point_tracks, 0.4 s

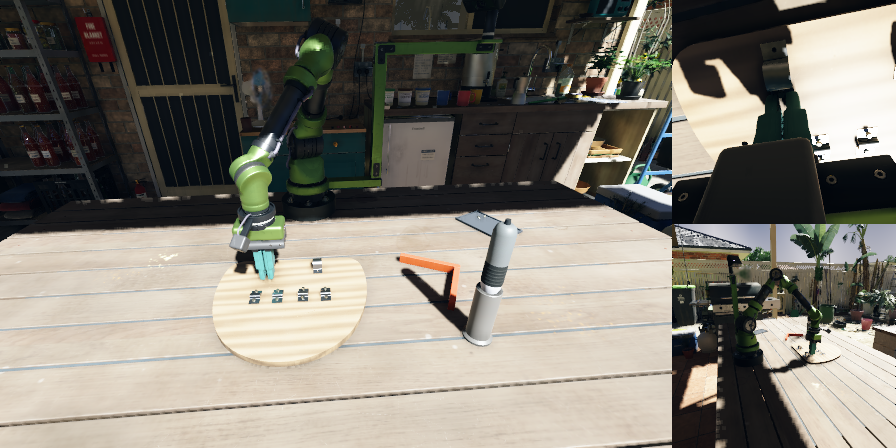R -147 101 657, 2 86 51, 100 -4 4, 6. Camera 422, -2 -88 -47
0: (257.8, 221.7, 0.595)
1: (259.7, 270.5, 0.656)
2: (272.0, 269.9, 0.657)

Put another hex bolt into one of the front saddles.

0: (257.6, 222.0, 0.597)
1: (260.1, 270.5, 0.659)
2: (271.3, 270.0, 0.659)
